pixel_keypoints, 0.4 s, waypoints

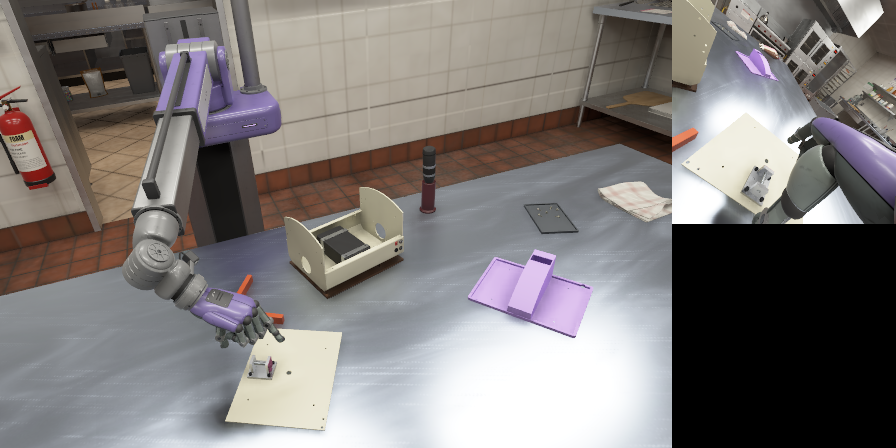R -155 214 848, 23 84 50, 96 -12 -25, 65, tips 15 -10 122, 16 103 119, 6 37 87, -9 31 78, -18 32 70. Base. Camera 711, -6 -84 -53

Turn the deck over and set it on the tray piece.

R395606507399681505436677508t500508500i500493502m500500501r500500500l500500500 B500500500
